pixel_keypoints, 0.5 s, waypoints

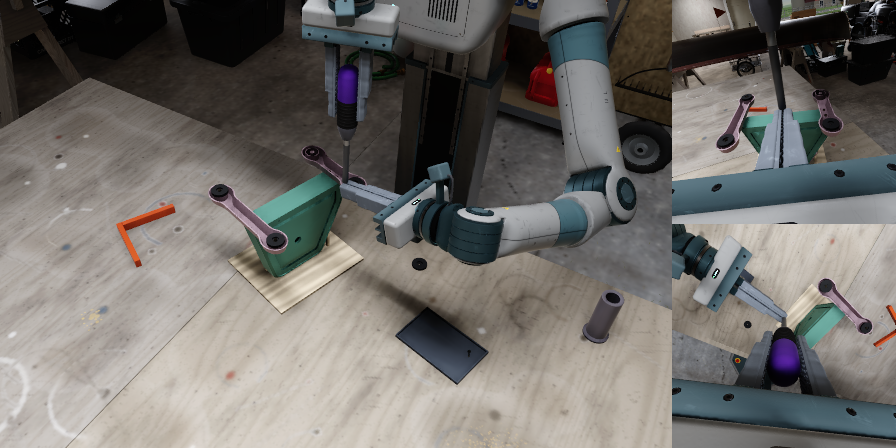R 18 -179 954, -2 72 69, -96 -19 18, 33. L 24 -58 1059, -69 -29 67, 70 -49 51, 1. Base. Camera 976, 0 -72 -70

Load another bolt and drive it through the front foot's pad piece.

R512219500521334494500318505 L565477500516445499509452501 B500500500
